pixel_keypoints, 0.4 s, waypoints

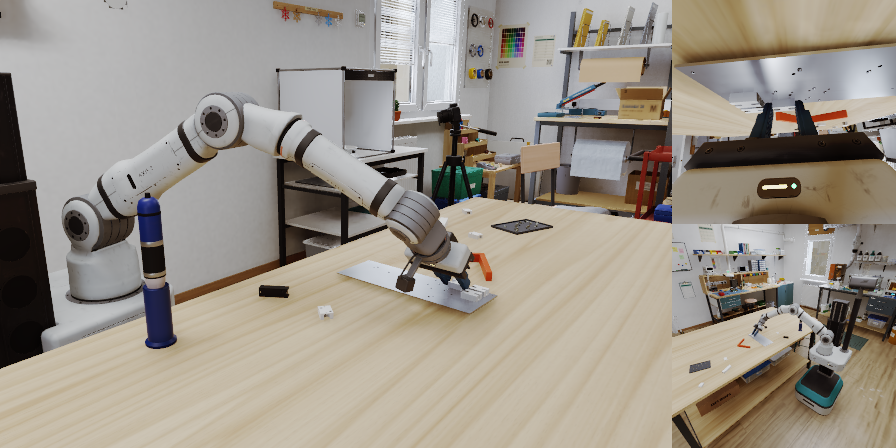R 231 109 1003, 47 54 70, -75 -17 64, 31. Base. Camera 1147, 0 -97 -25

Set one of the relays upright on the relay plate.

R596534500633586495603574505 B500500500
